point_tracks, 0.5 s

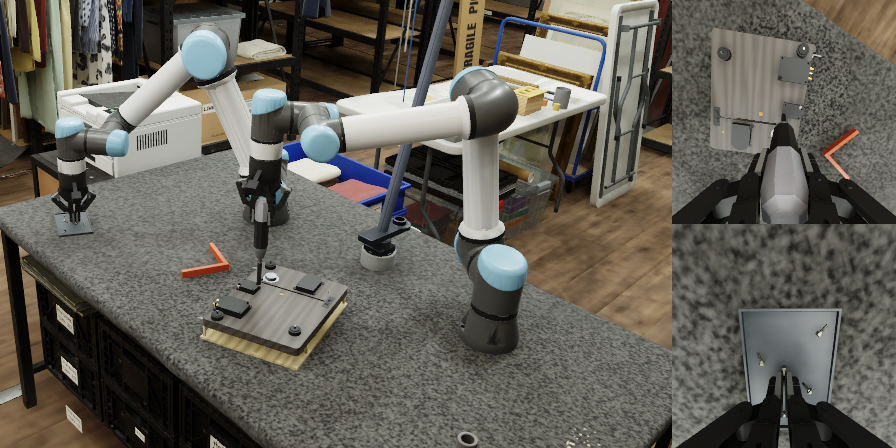R -773 -26 2156, -11 88 47, -91 10 -41, 2. L -176 -25 1739, -10 90 43, -97 -19 18, 32. Camera 1032, 9 -89 -44
0: (71.5, 177.6, 2.100)
1: (77.7, 214.0, 2.160)
2: (69.8, 214.7, 2.151)
10: (264.2, 165.9, 1.688)
11: (251.1, 210.6, 1.744)
12: (271.8, 214.7, 1.735)

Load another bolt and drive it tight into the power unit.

0: (71.6, 178.2, 2.101)
1: (77.5, 214.6, 2.161)
2: (70.4, 215.3, 2.153)
10: (263.6, 165.8, 1.689)
11: (252.4, 210.9, 1.744)
12: (269.2, 214.2, 1.736)
